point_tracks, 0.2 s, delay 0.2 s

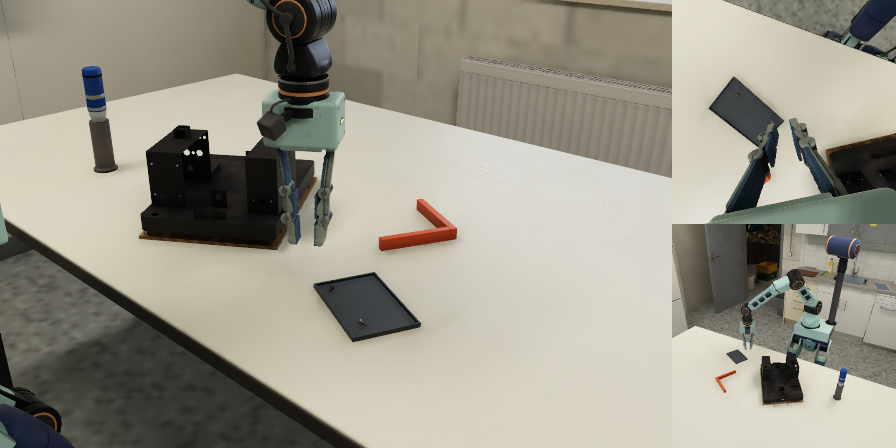R -39 5 969, 0 91 42, -98 -7 17, 23. Base. Camera 514, 0 -91 -42
0: (304.0, 142.2, 0.918)
1: (321.6, 228.0, 0.965)
2: (290.7, 225.6, 0.972)
base: (0.000, 0.000, 0.000)

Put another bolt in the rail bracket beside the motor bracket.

0: (338.6, 187.7, 0.872)
1: (353.2, 276.9, 0.916)
2: (325.1, 271.7, 0.929)
